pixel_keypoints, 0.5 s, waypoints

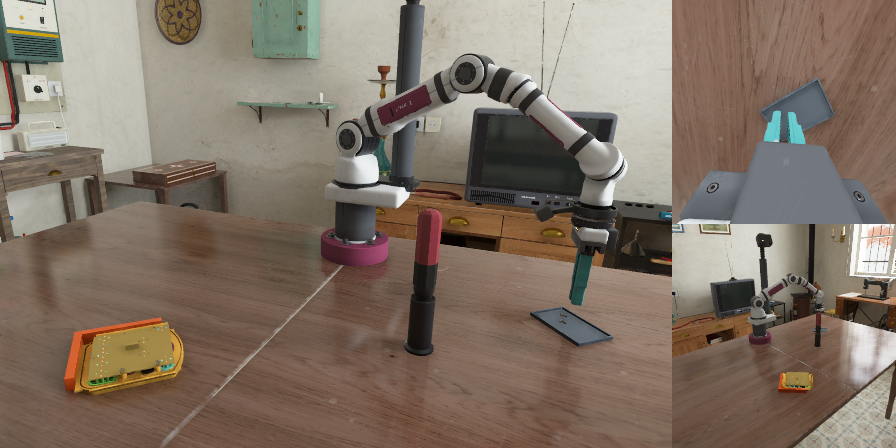R 440 132 827, -3 95 30, -29 28 -92, 9. Camera 416, 2 -95 -30

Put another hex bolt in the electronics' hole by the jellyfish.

R750519505737605507739617503
